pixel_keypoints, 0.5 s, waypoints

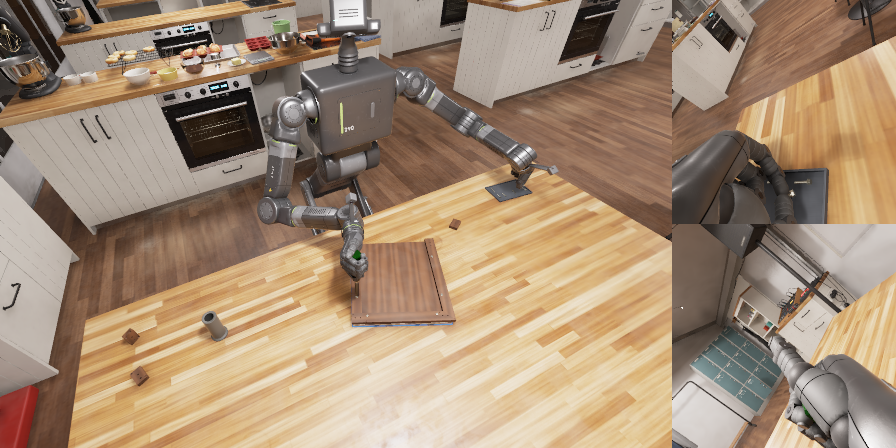R 93 111 796, 66 45 -60, -75 46 -48, 0, tips 66 95 80, 22 40 71, 5 38 70, -11 36 69, -28 41 73. L 728 -149 1274, 11 68 72, -65 60 -47, 0, tips 18 -41 105, 20 -53 107, 7 -45 63, -10 -43 56, -22 -42 51. Base. Camera 850, -7 -72 -69

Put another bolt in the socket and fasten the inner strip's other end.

R504525491539558491534564491t498501500i500502496m500502496r499501496l500501499 L692402494681442493683439493t501497499i501505496m500500500r500500500l501501501 B500500500
